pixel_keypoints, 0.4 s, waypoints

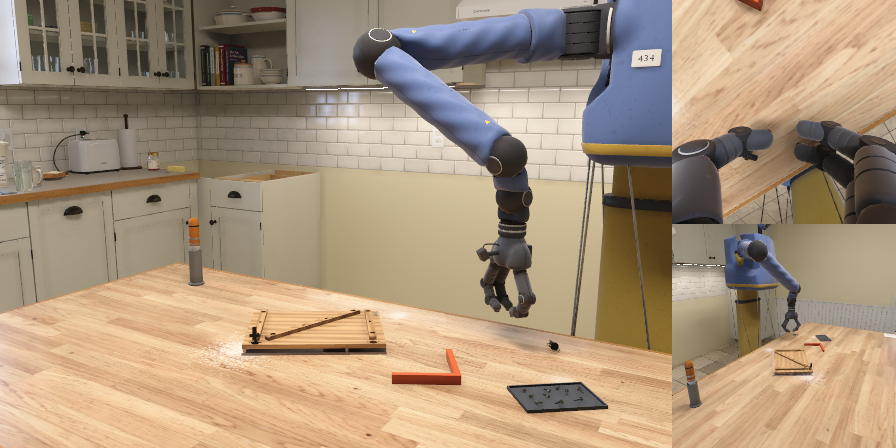R 387 199 1368, 0 98 18, -30 -17 94, 25, tips 0 -24 159, 15 23 160, -15 23 160. Base. Camera 523, 0 -98 -19

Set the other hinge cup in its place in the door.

R704561493709642499694637487t500500500i500500500m500500500 B500500500
